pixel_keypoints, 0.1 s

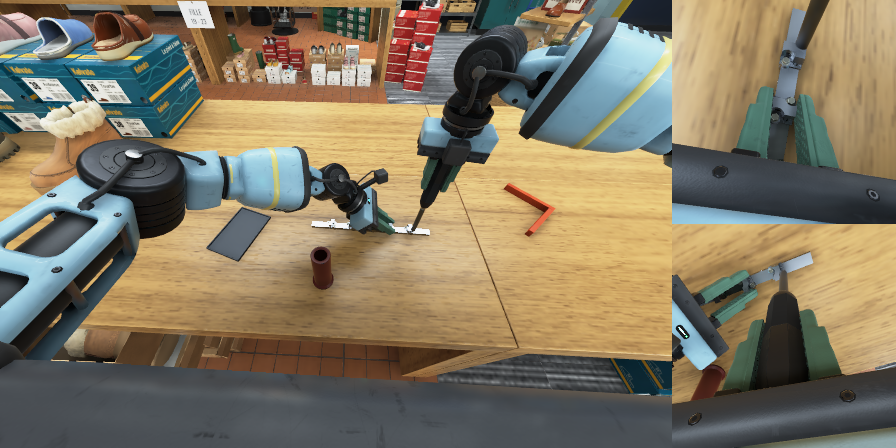R 200 -82 464, -1 62 78, 98 18 -13, 27. L 138 5 595, 74 44 51, -7 80 -60, 19. Base. Camera 1258, 0 -61 -80

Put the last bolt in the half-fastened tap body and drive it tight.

R621359512591440505601442513 L520467500552506510551496491 B500500500
